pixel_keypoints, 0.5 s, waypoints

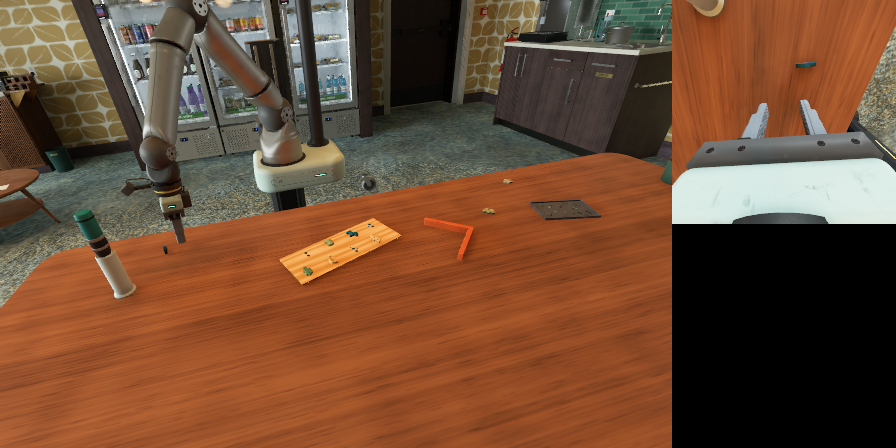R -419 26 893, 0 87 49, -45 -44 78, 46. Base. Camera 522, -8 -85 -53

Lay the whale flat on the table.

R319462530329530527328513526
